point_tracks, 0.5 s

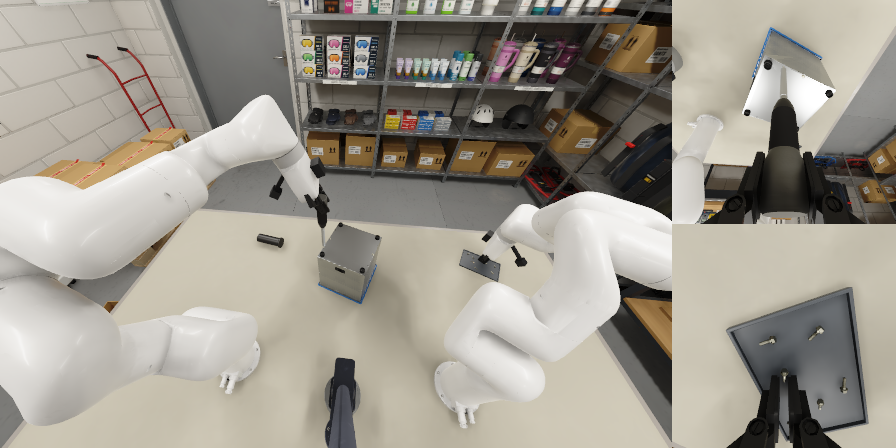R 623 140 935, -4 66 75, -77 46 -44, 8. L -41 -61 619, 42 61 67, -3 -73 68, 34. Camera 1568, 0 -68 -73
0: (501.5, 239.2, 0.845)
1: (485.9, 254.8, 0.941)
2: (482.7, 258.3, 0.929)
10: (296.8, 167.0, 0.539)
11: (320.3, 194.6, 0.638)
12: (319.9, 207.4, 0.601)

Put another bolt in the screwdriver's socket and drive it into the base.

0: (500.8, 239.8, 0.848)
1: (485.4, 255.2, 0.945)
2: (482.0, 258.9, 0.932)
10: (296.8, 168.1, 0.540)
11: (320.2, 197.0, 0.634)
12: (320.0, 206.6, 0.606)
